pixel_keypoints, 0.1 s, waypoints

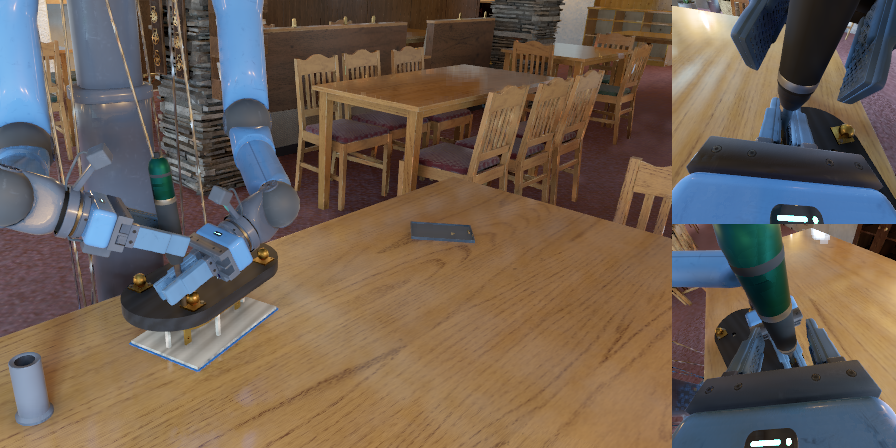R -234 18 869, 80 24 55, 47 32 -82, 60. L -244 97 888, -66 58 -48, -70 -25 67, 14. Base. Camera 573, 3 -92 -38

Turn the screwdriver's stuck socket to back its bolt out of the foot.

R251488499 L391523507331595494339601506 B500500500
